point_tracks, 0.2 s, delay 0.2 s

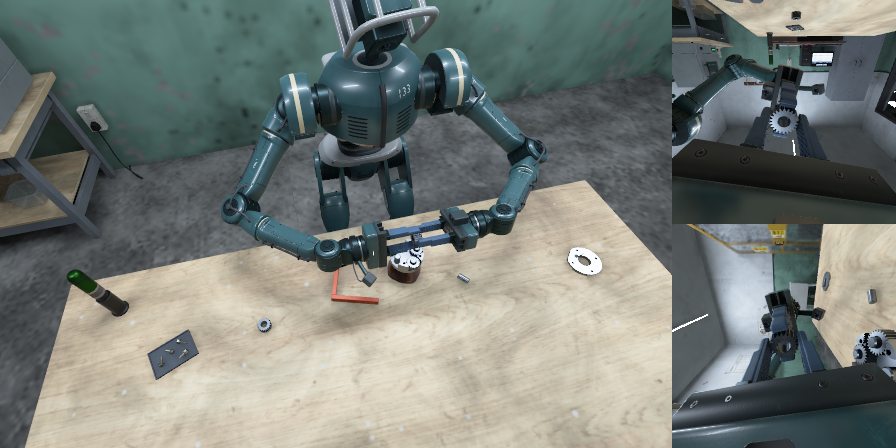R 186 33 822, 98 -20 8, 11 76 64, 36. L 201 29 823, -98 19 -8, 19 62 -76, 36. Base. Camera 907, -5 -60 -80
0: (364.1, 246.9, 0.813)
1: (413.0, 227.9, 0.804)
2: (412.1, 245.0, 0.840)
10: (465.6, 225.5, 0.833)
11: (422.9, 242.9, 0.802)
12: (414.2, 228.0, 0.844)
base: (0.000, 0.000, 0.000)

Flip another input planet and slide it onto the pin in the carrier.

0: (364.1, 246.8, 0.812)
1: (412.7, 233.3, 0.815)
2: (412.4, 239.7, 0.828)
10: (465.6, 225.5, 0.833)
11: (424.0, 244.9, 0.796)
12: (413.2, 226.1, 0.850)
